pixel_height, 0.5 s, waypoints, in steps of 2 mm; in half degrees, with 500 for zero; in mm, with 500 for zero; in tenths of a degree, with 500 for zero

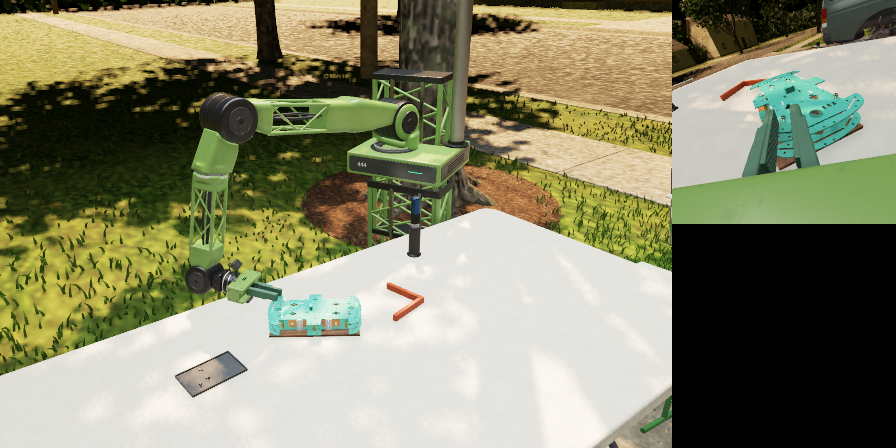R -176 815 1336, 94 8 -34, -34 -2 -94, 17. Base. Camera 1641, -1 41 91, 100 2 0

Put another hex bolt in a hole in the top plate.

R261305421510492548506 B500500500
